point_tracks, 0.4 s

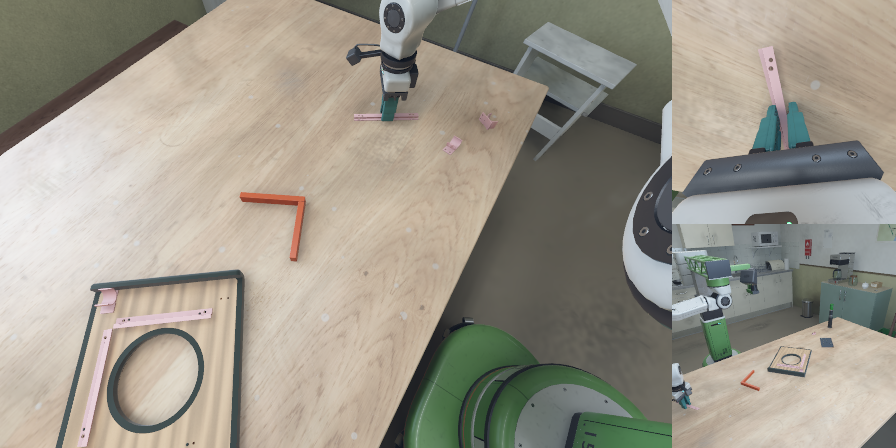R 123 -267 714, 0 46 89, -2 -89 46, 15. Base. Head -57 63. Camera 531, 0 -45 -89
0: (395.3, 64.7, 0.607)
1: (387.0, 116.7, 0.706)
2: (385.6, 106.1, 0.722)
base: (0.000, 0.000, 0.000)
head: (-1.000, 1.104)

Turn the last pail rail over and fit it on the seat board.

0: (395.0, 64.7, 0.606)
1: (386.7, 116.7, 0.705)
2: (385.3, 106.1, 0.721)
